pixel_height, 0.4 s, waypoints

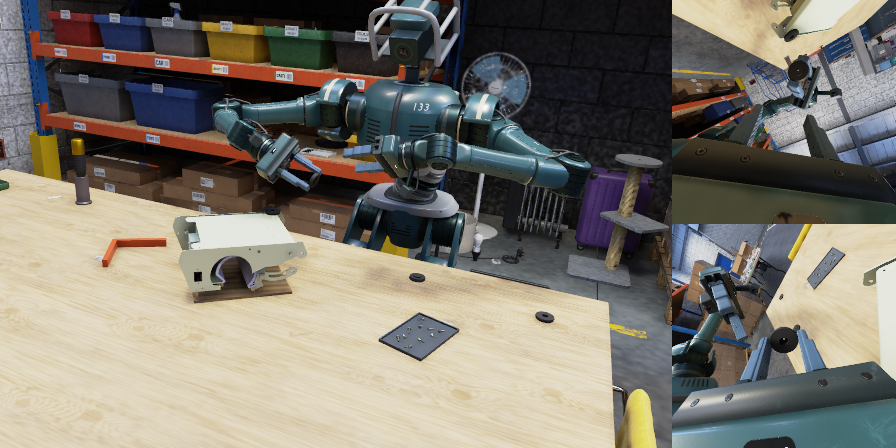R -39 356 1267, 84 36 -41, -54 66 -52, 38. L 62 309 1266, -86 25 44, -49 -64 -59, 58. Base. Camera 579, 2 35 94, 100 -6 0

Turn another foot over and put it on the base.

R299195196516491561490 L388156294466503446500 B500500500
